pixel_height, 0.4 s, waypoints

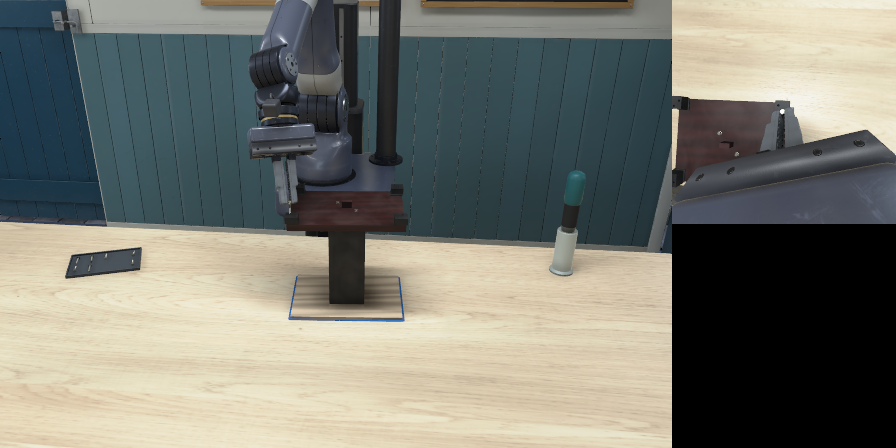R -85 418 985, 11 88 -46, -96 -2 -27, 6. Base. Camera 649, 0 43 90, 100 1 0

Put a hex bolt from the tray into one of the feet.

R287197230500500500494 B500500500
